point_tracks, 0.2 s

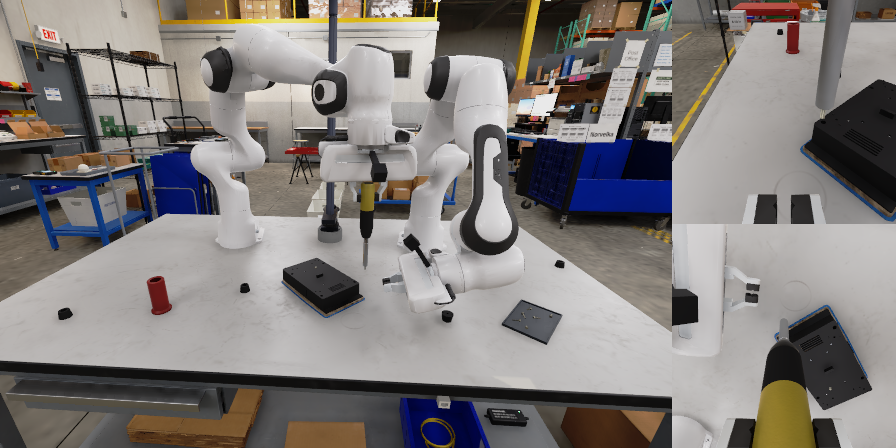R 67 -61 666, 0 94 33, -99 4 -10, 30. L 120 137 705, -97 18 13, 7 -34 94, 7. Camera 487, 1 -94 -34
0: (368.1, 137.2, 0.625)
1: (377.6, 194.4, 0.668)
2: (354.8, 195.1, 0.663)
10: (440.8, 274.7, 0.689)
11: (386.7, 280.0, 0.718)
12: (387.8, 286.3, 0.692)

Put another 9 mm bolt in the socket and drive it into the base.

0: (349.2, 137.3, 0.657)
1: (352.6, 192.1, 0.698)
2: (343.9, 192.4, 0.696)
10: (445.5, 273.4, 0.687)
11: (391.0, 278.7, 0.716)
12: (392.3, 285.2, 0.689)
